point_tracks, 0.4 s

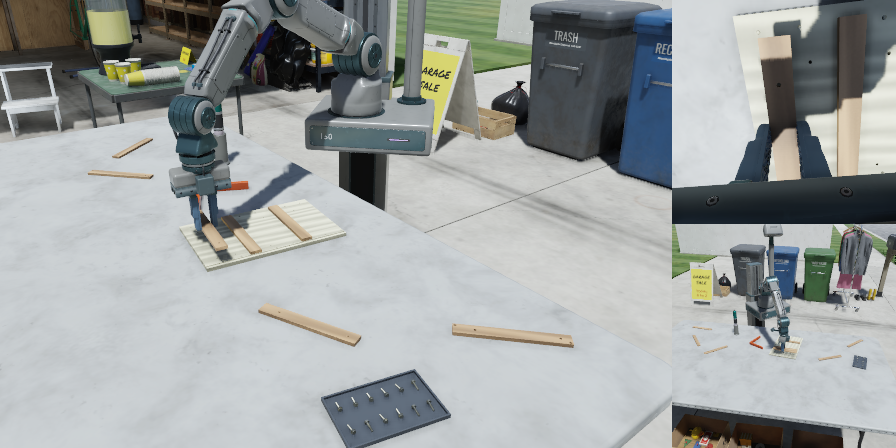R -269 -4 1135, 1 90 45, 88 -22 42, 22. Base. Camera 556, 0 -90 -44
0: (197.9, 166.3, 1.081)
1: (194.8, 223.2, 1.126)
2: (214.9, 218.8, 1.144)
base: (0.000, 0.000, 0.000)

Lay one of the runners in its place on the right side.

0: (194.4, 176.7, 1.095)
1: (196.3, 231.3, 1.144)
2: (205.6, 229.2, 1.153)
